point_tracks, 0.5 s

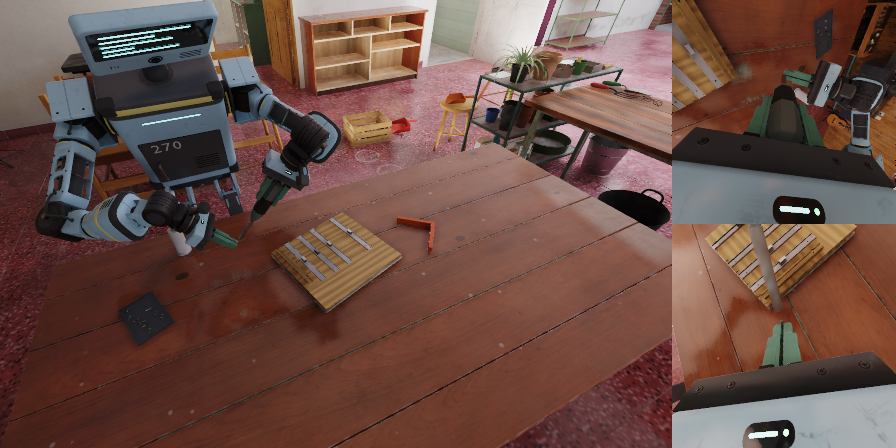R -303 57 932, 70 46 55, 16 65 -75, 2. L -182 -69 848, -58 68 45, -80 -36 -48, 34. Base. Camera 766, -3 -75 -66
0: (192.1, 223.6, 0.867)
1: (231.3, 239.9, 0.940)
2: (230.7, 245.1, 0.924)
10: (289.8, 162.5, 0.794)
11: (257.3, 192.8, 0.836)
12: (275.5, 200.9, 0.861)
base: (0.000, 0.000, 0.000)

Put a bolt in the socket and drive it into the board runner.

0: (194.9, 218.5, 0.857)
1: (234.3, 235.6, 0.930)
2: (233.7, 240.4, 0.914)
10: (289.9, 162.1, 0.794)
11: (263.0, 195.0, 0.843)
12: (269.8, 198.0, 0.853)
